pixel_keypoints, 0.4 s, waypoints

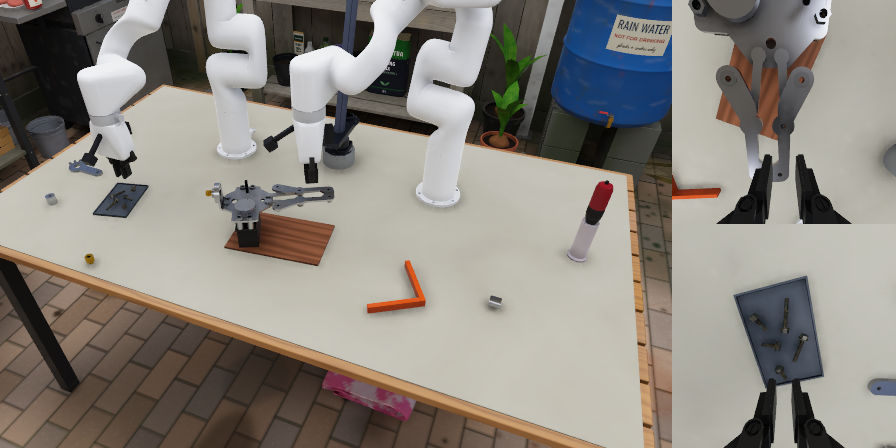R -593 -155 1431, 0 77 64, -93 -24 28, 15. L -61 -131 1264, 0 77 64, -12 -64 76, 23. Camera 881, 0 -77 -64

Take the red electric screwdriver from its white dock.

R275358500 L473348494473407495475422495
